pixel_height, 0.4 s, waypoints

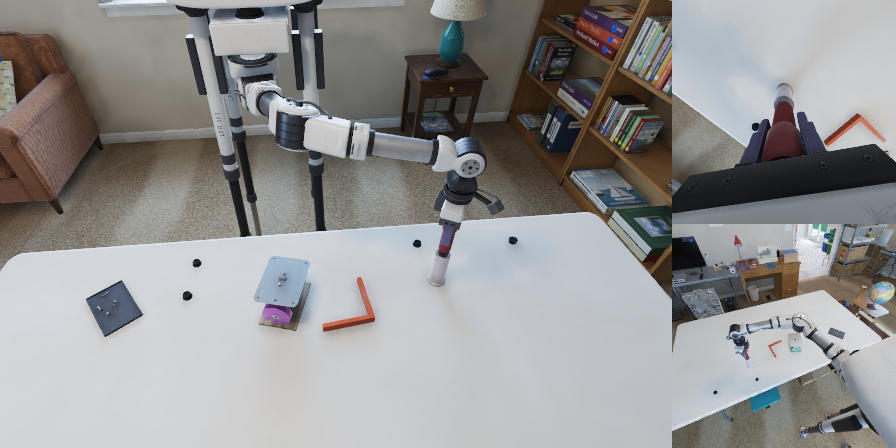R 267 675 673, 0 100 0, -41 0 -91, 37. Base. Camera 851, -1 69 73, 100 1 0

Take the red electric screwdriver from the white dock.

R452215236500500500464 B500500500
